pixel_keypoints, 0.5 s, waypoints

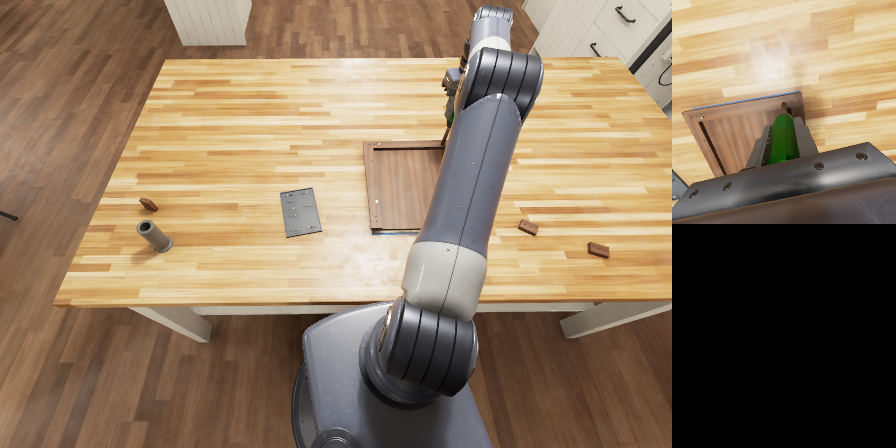R 327 -305 853, 0 51 86, 99 -13 8, 30. Base. Camera 1481, 0 -51 -86

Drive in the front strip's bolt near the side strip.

R634270495614331497621330494
